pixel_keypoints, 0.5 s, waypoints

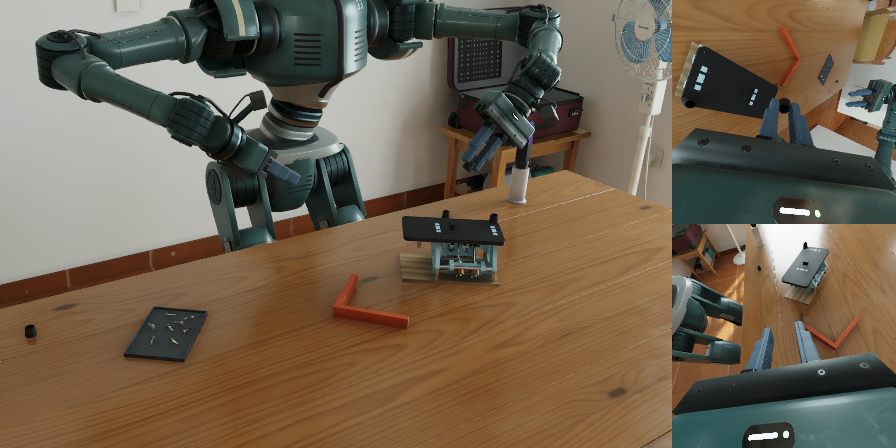R -86 -86 1318, 66 34 67, 58 35 -74, 31. L 252 -118 1416, -61 79 -9, -68 -58 -44, 15. Base. Camera 688, 4 -91 -40

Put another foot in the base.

R307422471342490469355505468 L676370470652461505663464497 B500500500
